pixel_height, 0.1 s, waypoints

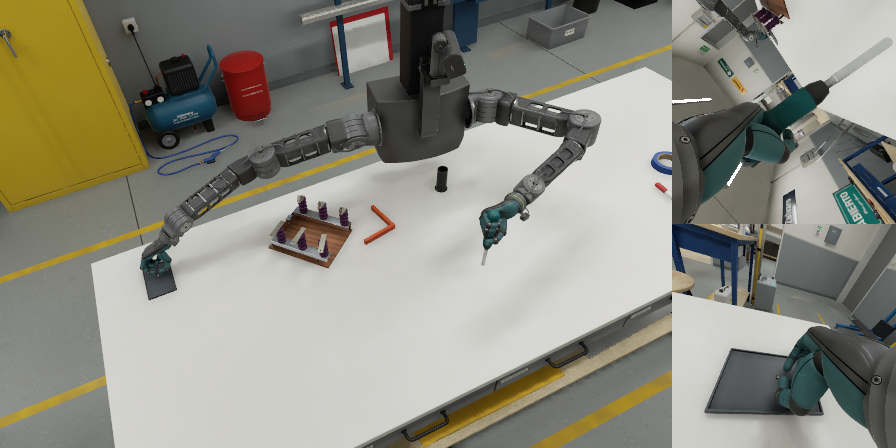R -726 1328 1102, -4 95 -30, -99 -6 -8, 3, tips 17 34 106, 18 60 108, 6 43 74, -10 40 66. L 355 1085 954, -16 4 -99, 99 -3 -16, 0, tips 36 -63 103, 20 -36 69, 5 -35 69, -9 -33 63. Base. Camera 1340, -6 71 70, 100 8 0

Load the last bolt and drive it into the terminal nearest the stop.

R157274008500500498499t500500500i500500499m500500499r500500500 L493240256501500500500t499498499i501492487m500489491r499491492 B500500500
